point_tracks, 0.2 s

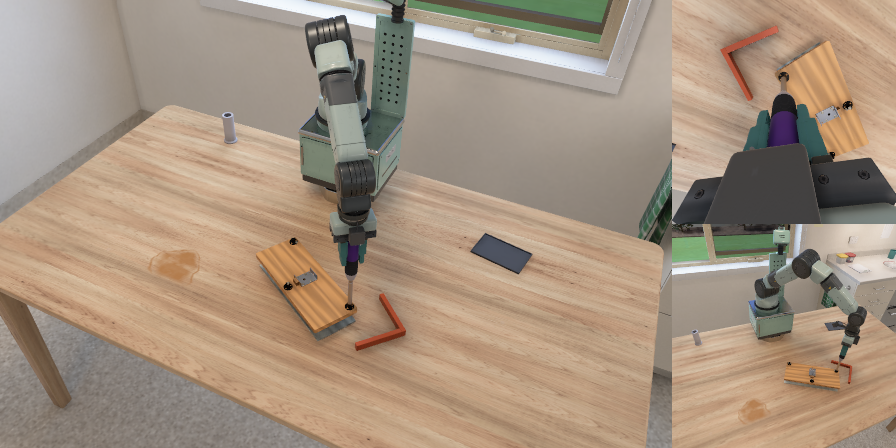R 36 76 1331, -1 76 65, -98 13 -17, 30. Camera 1160, 1 -75 -66
0: (352.3, 216.0, 1.253)
1: (361.4, 254.6, 1.335)
2: (340.0, 257.7, 1.327)

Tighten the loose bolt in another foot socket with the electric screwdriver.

0: (352.4, 214.2, 1.249)
1: (355.0, 253.9, 1.329)
2: (346.5, 255.2, 1.326)
